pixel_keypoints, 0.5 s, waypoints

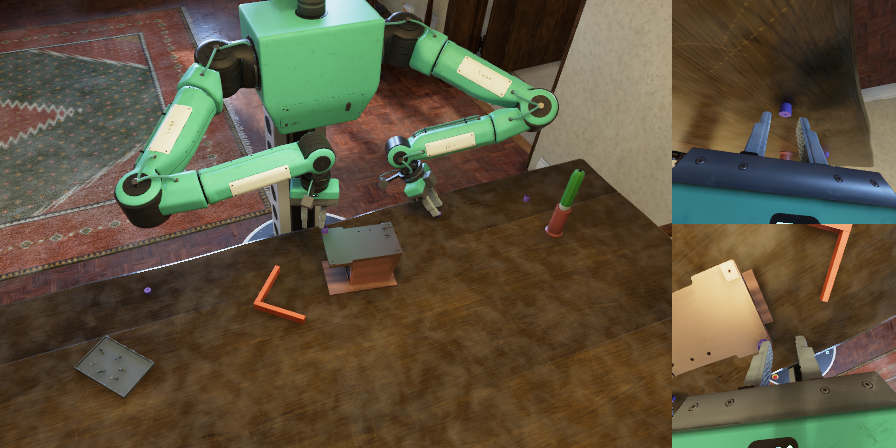R -55 -4 1320, -6 72 69, -100 -2 -6, 30. L 287 -48 1557, 56 70 43, 32 -67 67, 33. Camera 1096, 2 -71 -71

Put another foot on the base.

R434454495437519486415506493 L576434507599471507595489507
